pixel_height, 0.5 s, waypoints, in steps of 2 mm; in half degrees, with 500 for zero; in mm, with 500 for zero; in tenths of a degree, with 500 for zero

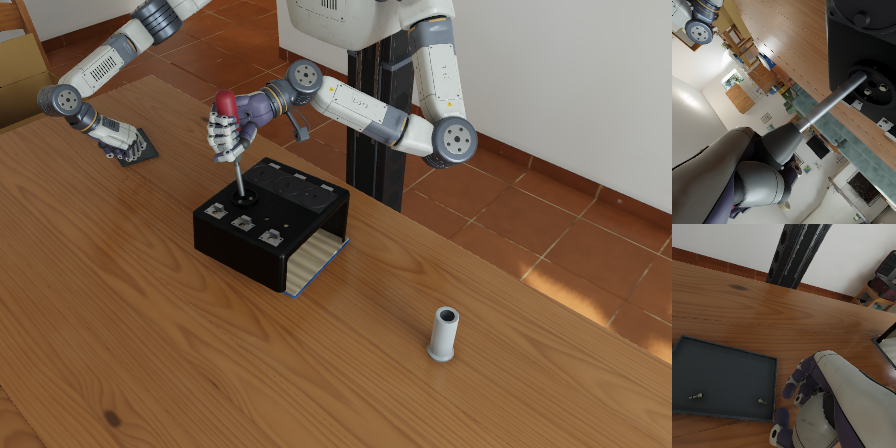R -522 825 1178, -10 98 15, 98 7 21, 4, tips 17 33 107, 18 60 108, 7 43 74, -10 40 66, -21 39 60. L -205 580 840, -22 7 -97, 95 -20 -23, 0, tips 36 -65 103, 20 -35 73, 6 -33 72, -9 -28 69, -21 -28 67. Base. Camera 1611, 0 66 75, 100 0 0

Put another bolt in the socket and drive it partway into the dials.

R125157393i500500500m500500500r500499500l500500500 L218148521500500500500t498490493i502493480m499487486r499486483l499487479 B500500500
